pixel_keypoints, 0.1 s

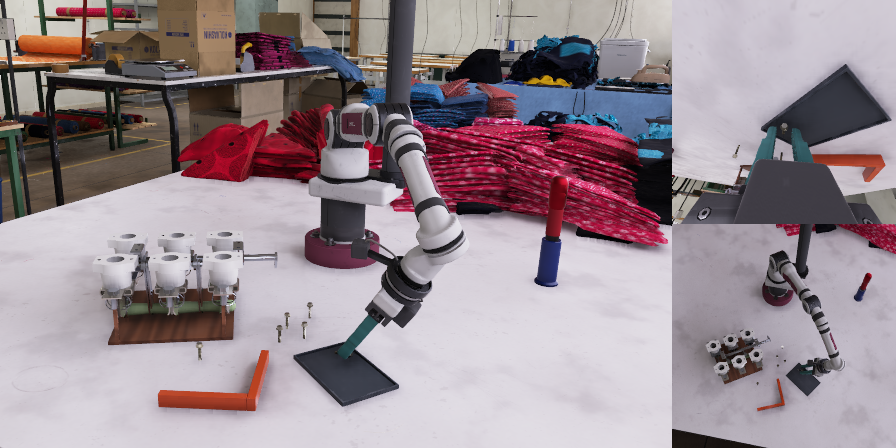R 22 188 966, -50 69 52, -42 33 -84, 22. Camera 495, 3 -95 -30

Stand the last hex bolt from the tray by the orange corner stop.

R554612502
